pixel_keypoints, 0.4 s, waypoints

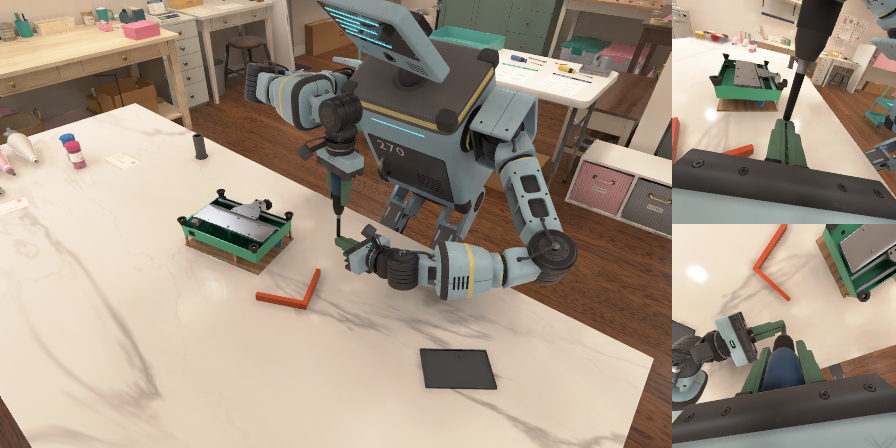R 7 -66 1052, -1 80 59, -64 -46 62, 34. L 13 45 1124, -65 -27 71, 75 -40 53, 1. Base. Camera 827, 1 -80 -60

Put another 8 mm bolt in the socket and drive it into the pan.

R503392502504462513499457493 L537543495506522496502525500 B500500500
